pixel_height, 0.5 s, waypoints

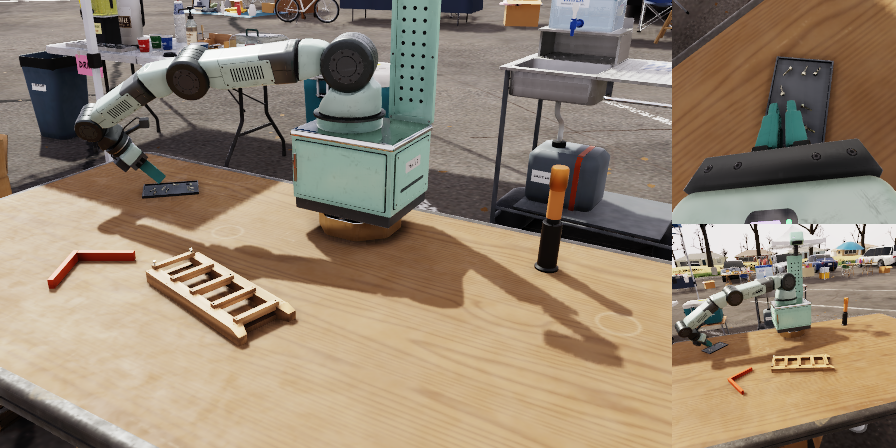R -486 576 1643, 57 75 33, 51 0 -86, 11. Camera 616, 0 40 92, 100 0 0

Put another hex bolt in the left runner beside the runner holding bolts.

R173175031500501500500
